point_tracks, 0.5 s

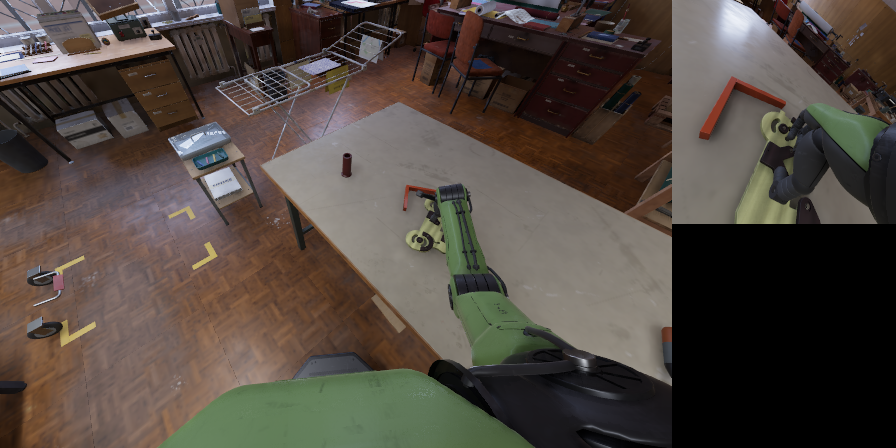R 374 -40 842, 3 59 81, 56 -68 47, 30, tips 16 16 107, 16 78 107, 6 44 74, -10 41 66. Base. Head -5 54. Camera 1448, 0 -59 -81
0: (446.5, 189.9, 0.745)
1: (432.1, 216.9, 0.830)
2: (436.8, 208.2, 0.854)
3: (0.016, 0.016, 0.107)
4: (0.016, 0.078, 0.107)
5: (0.006, 0.044, 0.074)
6: (-0.010, 0.041, 0.066)
base: (0.000, 0.000, 0.000)
head: (-0.086, 0.941)

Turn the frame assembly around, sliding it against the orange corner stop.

0: (441.8, 193.2, 0.766)
1: (427.8, 219.1, 0.851)
2: (432.2, 210.6, 0.876)
4: (0.016, 0.077, 0.107)
5: (0.006, 0.043, 0.073)
6: (-0.010, 0.040, 0.065)
